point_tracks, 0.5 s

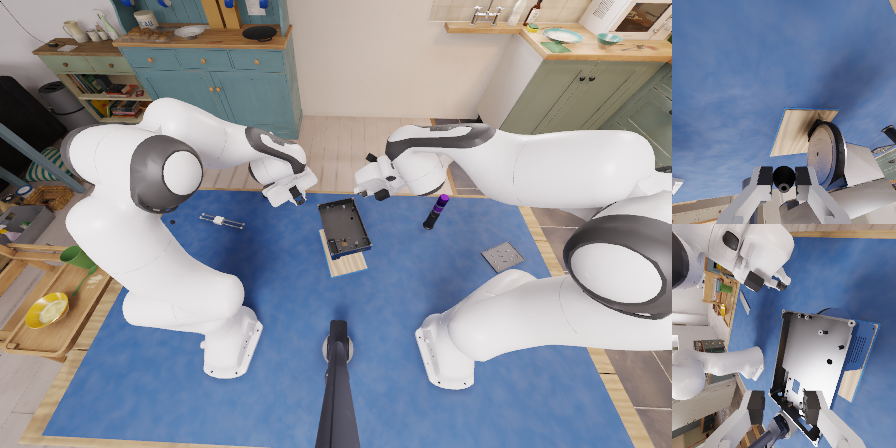R 87 -106 787, -76 36 54, 61 12 79, 32. L -145 -96 957, 36 69 63, 85 -52 8, 19. Camera 901, 0 -55 -83
0: (393.7, 174.0, 0.722)
1: (356.9, 189.2, 0.766)
2: (365.2, 192.8, 0.807)
10: (284.0, 174.8, 0.881)
11: (303.0, 196.7, 0.958)
12: (294.7, 201.6, 0.955)

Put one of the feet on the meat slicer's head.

0: (385.2, 180.5, 0.744)
1: (347.2, 190.5, 0.751)
2: (351.1, 194.3, 0.801)
10: (282.3, 172.5, 0.840)
11: (309.4, 192.3, 0.890)
12: (303.3, 198.9, 0.888)
